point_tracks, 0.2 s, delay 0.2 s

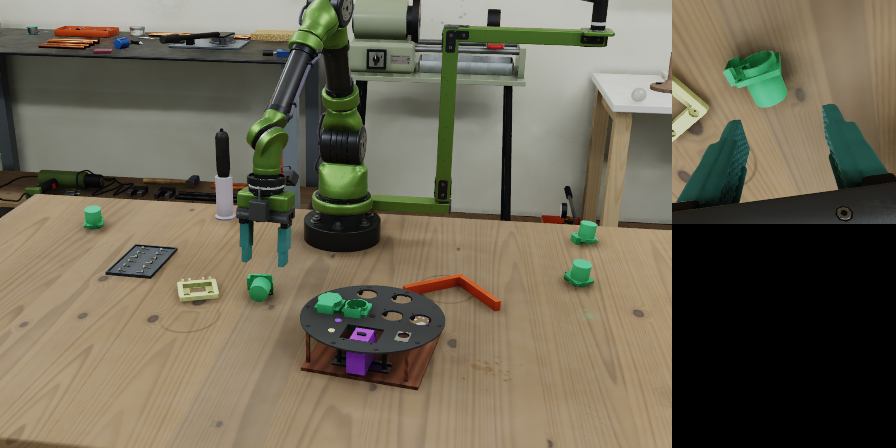R -130 59 1544, -4 96 28, 96 12 -25, 59. Camera 1466, 1 -93 -36
0: (265.3, 191.7, 1.511)
1: (243.6, 252.8, 1.554)
2: (284.5, 258.2, 1.535)

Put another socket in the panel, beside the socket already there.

0: (260.1, 199.2, 1.561)
1: (238.8, 261.1, 1.591)
2: (280.3, 263.6, 1.581)
